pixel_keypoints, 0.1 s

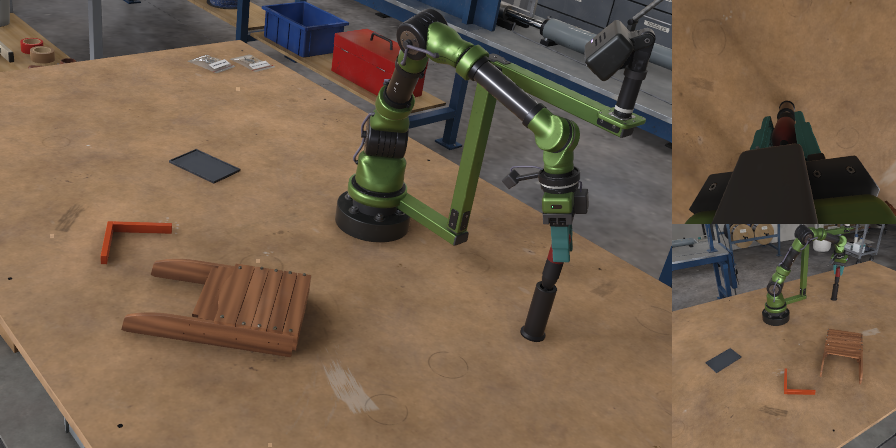R 407 46 1473, 16 90 41, -35 44 -83, 31. Camera 1696, 11 -85 -51

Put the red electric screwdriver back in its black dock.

R721448502725535493723543511
